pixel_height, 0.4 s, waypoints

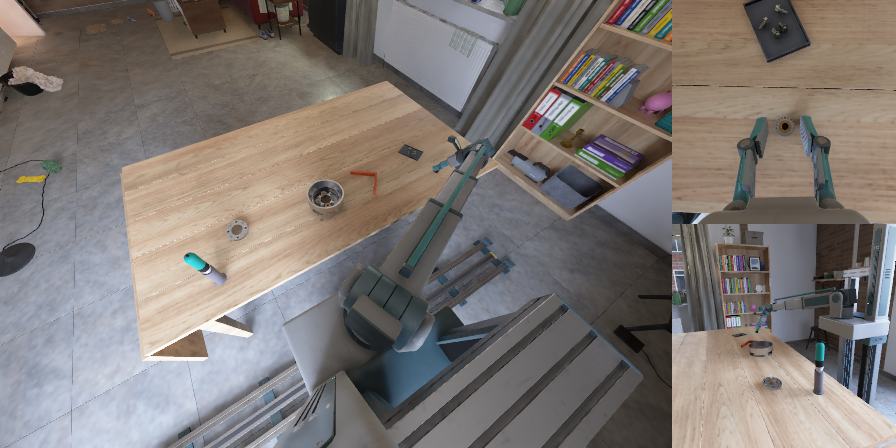R 515 802 826, -31 84 45, 83 0 56, 42. Base. Camera 844, 0 85 52, 100 0 0

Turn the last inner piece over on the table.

R437168021501498500501
